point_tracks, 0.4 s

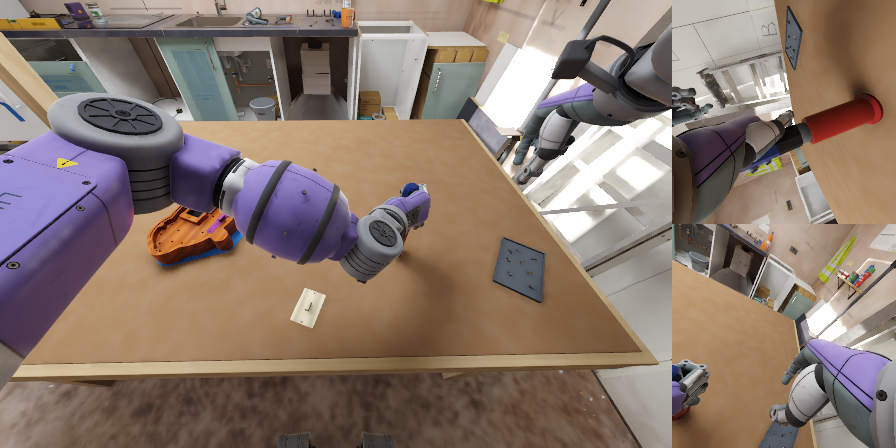R 293 -91 360, 0 65 76, 34 -72 61, 20, tips 15 22 124, 15 72 125, 6 44 74, -10 40 66. L 127 -59 496, -12 -49 86, -99 9 -8, 0, tips 64 -96 80, 22 -67 97, 5 -57 90, -12 -51 81. Base. Head 0 50. Camera 1248, 0 -64 -77
0: (585.4, 79.6, 0.268)
1: (523.5, 172.8, 0.348)
2: (519.6, 158.4, 0.372)
3: (0.015, 0.022, 0.124)
4: (0.015, 0.072, 0.125)
5: (0.006, 0.044, 0.074)
6: (-0.010, 0.040, 0.066)
10: (416.9, 223.1, 0.393)
11: (389.0, 196.4, 0.496)
12: (397.9, 195.6, 0.497)
13: (0.064, -0.096, 0.080)
14: (0.022, -0.067, 0.097)
15: (0.005, -0.057, 0.090)
16: (-0.012, -0.051, 0.081)
base: (0.000, 0.000, 0.000)
head: (0.000, 0.871)

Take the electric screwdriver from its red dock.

0: (585.6, 79.6, 0.268)
1: (523.5, 172.9, 0.347)
2: (519.6, 158.3, 0.372)
4: (0.015, 0.071, 0.125)
10: (418.2, 222.7, 0.393)
11: (390.1, 196.2, 0.496)
12: (399.2, 195.4, 0.498)
13: (0.057, -0.099, 0.078)
14: (0.022, -0.061, 0.092)
15: (0.005, -0.055, 0.087)
16: (-0.012, -0.049, 0.078)
